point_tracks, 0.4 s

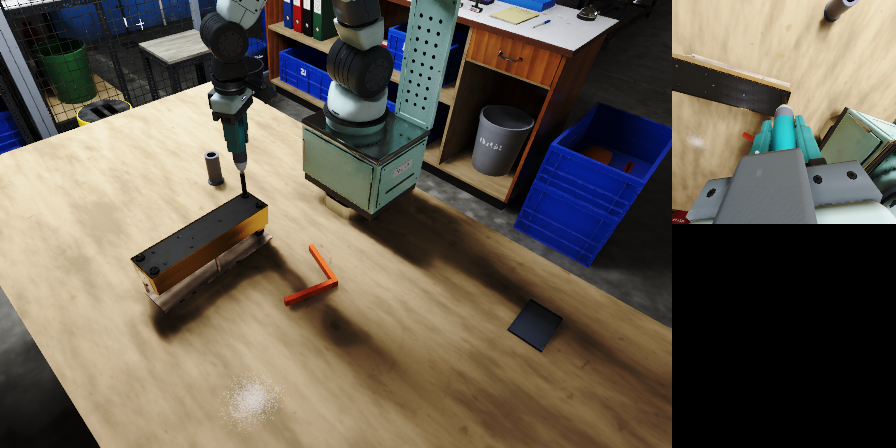R -215 -179 938, -4 73 68, 23 -66 72, 32. Camera 790, 4 -73 -68
0: (230.1, 89.3, 0.856)
1: (232.1, 147.3, 0.919)
2: (241.5, 134.9, 0.956)

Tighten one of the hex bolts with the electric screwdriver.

0: (230.2, 90.2, 0.857)
1: (235.1, 144.3, 0.931)
2: (239.0, 139.1, 0.947)
